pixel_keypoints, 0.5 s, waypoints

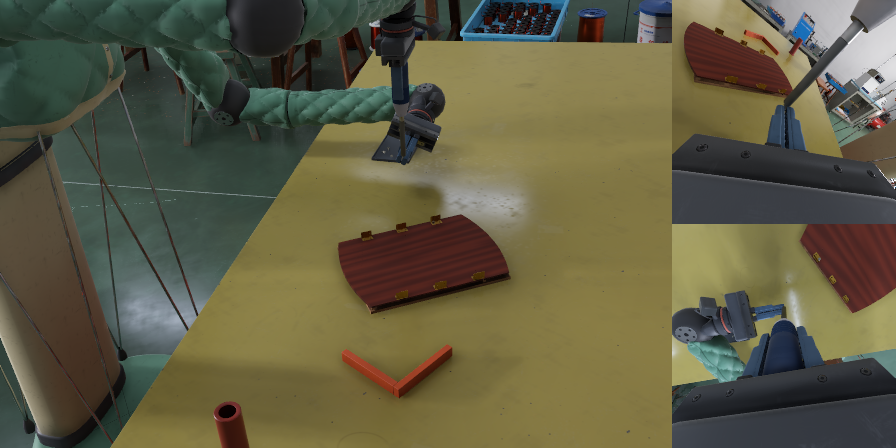R 134 -280 1590, 9 84 54, -27 54 -79, 36. L 148 -147 1691, -33 69 -64, -92 -39 6, 2. Camera 1655, -9 -84 -54

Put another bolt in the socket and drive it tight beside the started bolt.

R560215500564295491562300509 L577349500562398500569400499
